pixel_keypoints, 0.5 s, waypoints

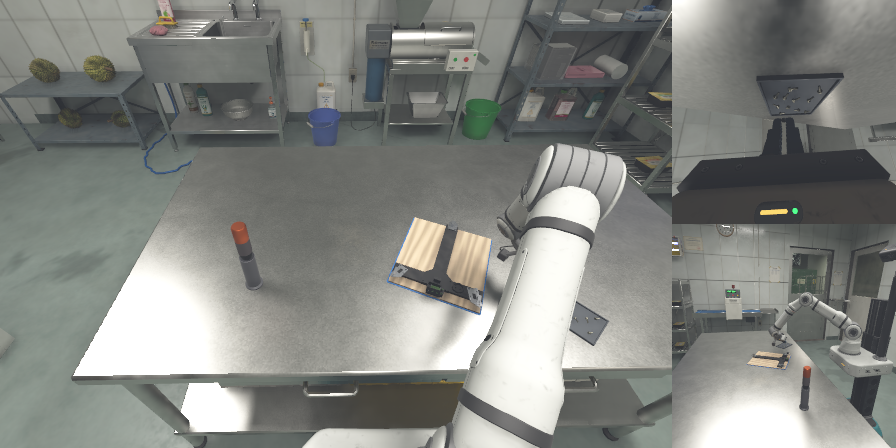R 560 185 795, 54 84 2, 71 -47 52, 6. Base. Head 0 43. Camera 731, 0 -73 -69

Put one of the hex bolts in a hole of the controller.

R682539419676600496679593492 B500500500
